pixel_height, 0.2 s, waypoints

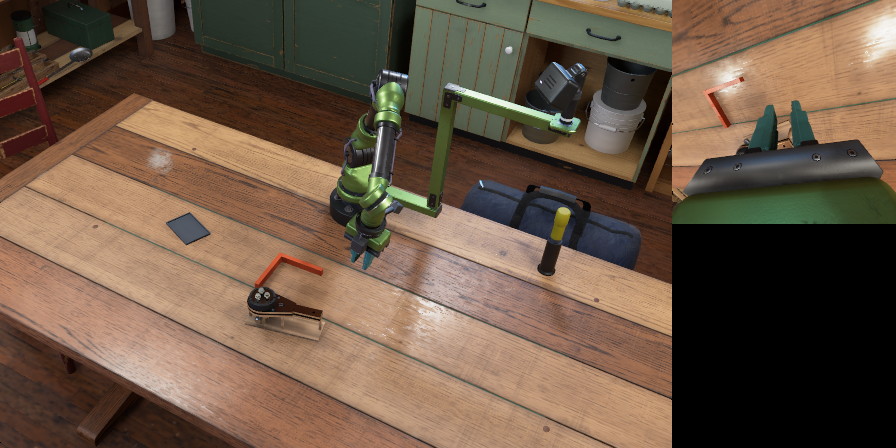R 100 1183 1258, -8 98 19, 82 17 -55, 22. Camera 1348, 2 65 76, 100 -3 0

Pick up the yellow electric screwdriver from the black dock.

R395248177509447479538
